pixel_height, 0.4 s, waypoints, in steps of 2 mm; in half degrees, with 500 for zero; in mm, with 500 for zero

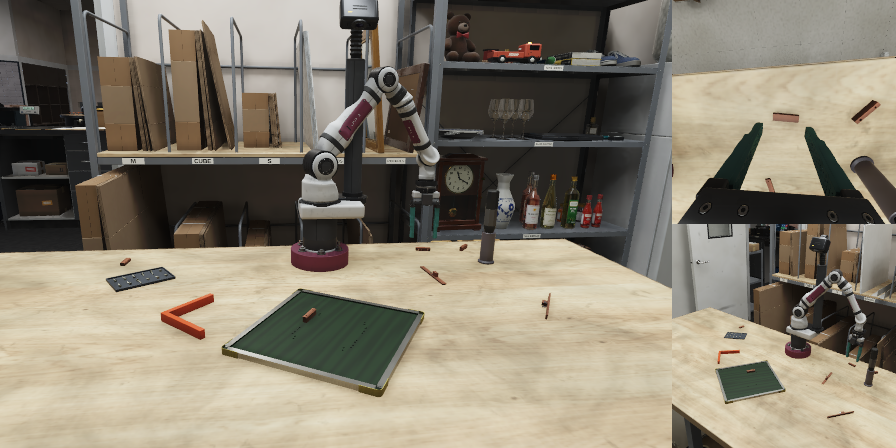R 286 397 1395, -1 100 -8, 100 1 -4, 61. Camera 1212, 0 25 97, 100 -2 0

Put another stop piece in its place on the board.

R422236402446500501500
